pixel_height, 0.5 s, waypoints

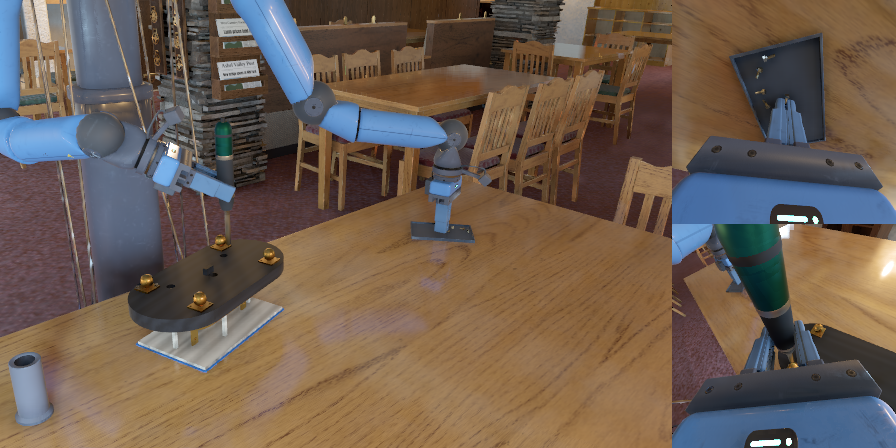R -183 360 1018, 88 45 17, 19 -1 -98, 30. L 273 558 1355, 0 100 -1, -47 -1 -88, 2. Base. Camera 573, 1 38 92, 100 -3 0

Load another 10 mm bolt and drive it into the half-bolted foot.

R226192206500500501470 L440226013500500500499 B500500500
